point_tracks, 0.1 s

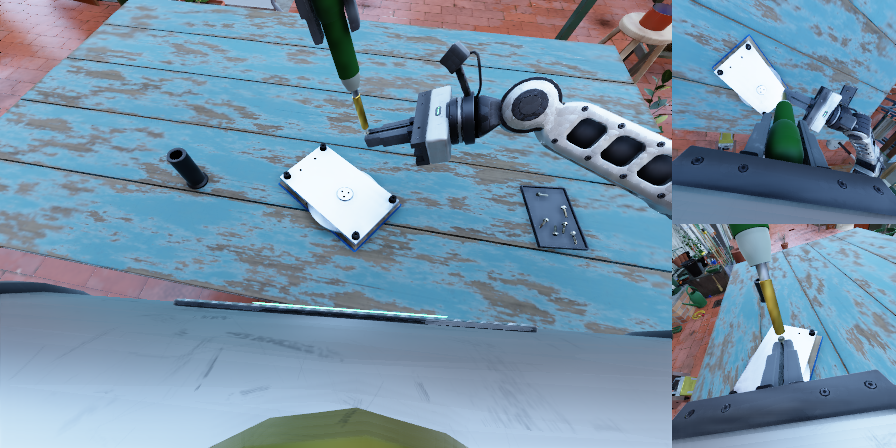R 64 -148 424, -86 1 51, 25 -87 42, 3. L -2 -232 286, 33 49 81, 94 -11 -33, 34. Base. Head 4 64. Camera 1230, 0 -44 -90
0: (449.4, 121.7, 0.362)
1: (371.4, 141.6, 0.419)
2: (373.8, 131.9, 0.429)
10: (279.8, -157.1, 0.189)
11: (355.8, 13.1, 0.278)
12: (311.8, 30.4, 0.295)
base: (0.000, 0.000, 0.000)
head: (0.070, 1.118)

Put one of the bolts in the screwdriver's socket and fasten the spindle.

0: (449.5, 121.7, 0.362)
1: (371.5, 141.0, 0.419)
2: (373.6, 132.5, 0.428)
10: (283.5, -142.4, 0.194)
11: (342.9, 25.8, 0.288)
12: (326.9, 31.9, 0.294)
